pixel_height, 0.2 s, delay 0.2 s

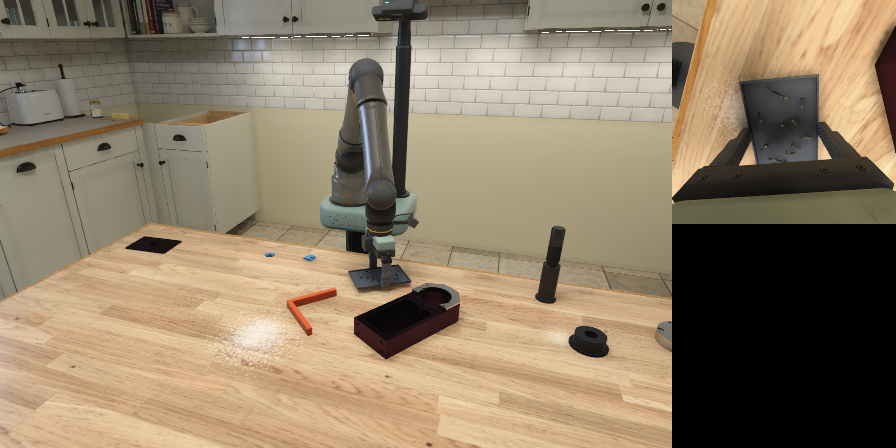R 107 584 1056, 0 100 -1, 23 -1 -97, 96. Base. Camera 608, -1 38 92, 100 2 0

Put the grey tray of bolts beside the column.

R378273023500500500490
